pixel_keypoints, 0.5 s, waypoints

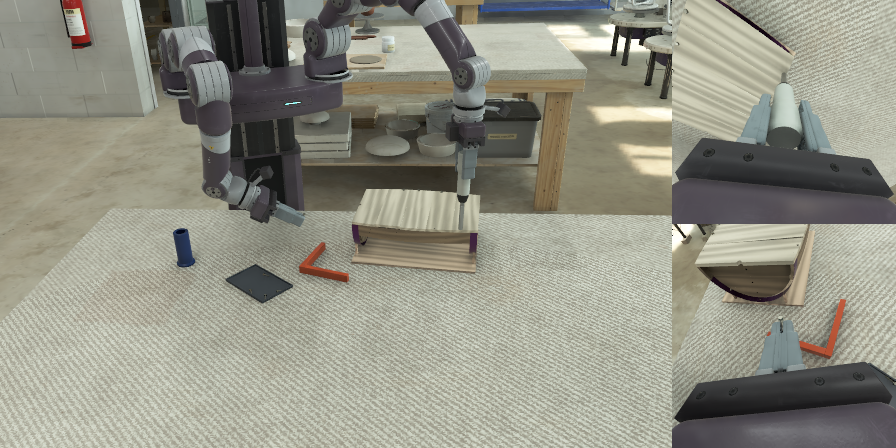R -96 -12 1591, 87 40 27, 6 47 -88, 2. L 296 -124 1438, 4 88 47, 16 46 -88, 34. Base. Camera 841, -4 -88 -46

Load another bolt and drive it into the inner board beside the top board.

R419462499462488501462495497 L631319488631402491624392486
